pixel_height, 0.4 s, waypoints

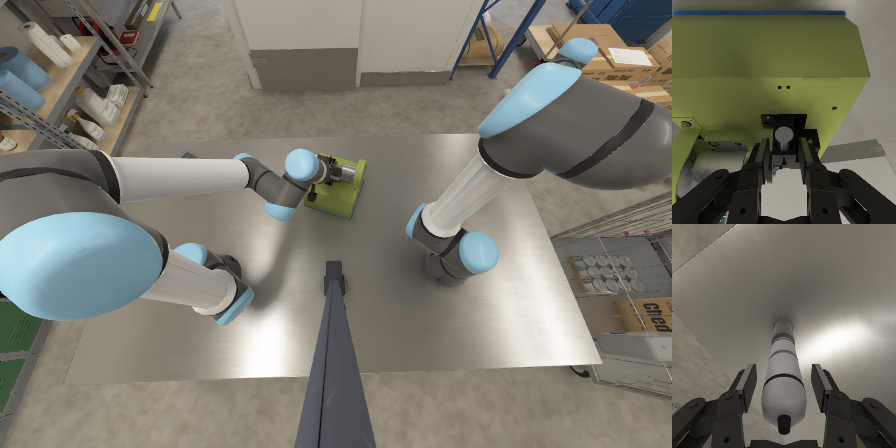R 620 639 629, 0 100 0, -47 -1 -88, 56. L -40 689 480, 16 86 48, -95 0 32, 30. Camera 840, 0 92 39, 100 0 0

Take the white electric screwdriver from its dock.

R501135194500500500500
